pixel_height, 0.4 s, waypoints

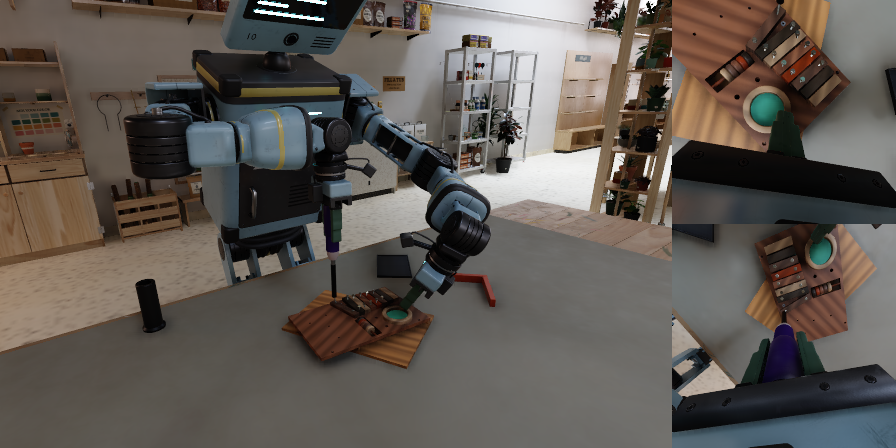R -17 274 769, 0 100 0, 39 0 -92, 34. L 141 428 731, -48 85 24, 44 0 90, 0. Base. Camera 472, -1 31 95, 100 3 0

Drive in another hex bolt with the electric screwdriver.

R331232198500500500486 L405305036500500499501 B500500500
